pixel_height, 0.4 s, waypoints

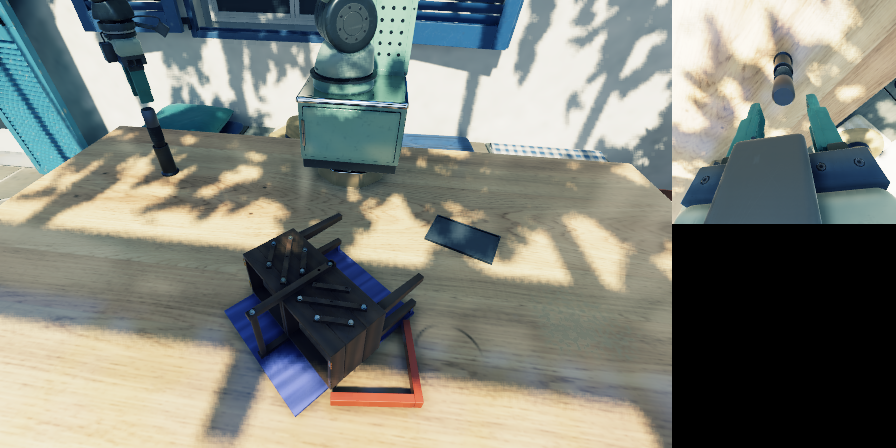R -470 280 792, -2 100 0, -65 -1 76, 52. Camera 502, 1 66 75, 100 -1 0

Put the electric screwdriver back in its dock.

R140089230500500500500
